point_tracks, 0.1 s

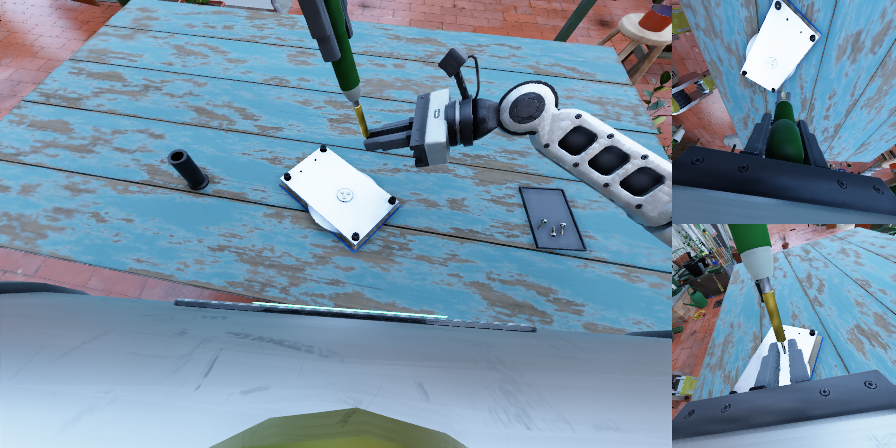R 64 -146 428, -86 1 51, 24 -87 43, 13. L 0 -225 300, 35 48 80, 36 -86 36, 34. Base. Head 4 64. Camera 1235, 0 -44 -90
0: (448.0, 123.9, 0.367)
1: (370.4, 145.7, 0.421)
2: (373.7, 131.9, 0.435)
10: (284.5, -121.6, 0.204)
11: (342.9, 24.4, 0.310)
12: (326.8, 50.7, 0.290)
base: (0.000, 0.000, 0.000)
head: (0.070, 1.118)

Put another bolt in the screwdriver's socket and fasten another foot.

0: (455.2, 122.8, 0.362)
1: (375.8, 145.4, 0.416)
2: (378.9, 131.3, 0.430)
10: (284.5, -123.5, 0.202)
11: (338.4, 31.6, 0.302)
12: (332.5, 41.3, 0.295)
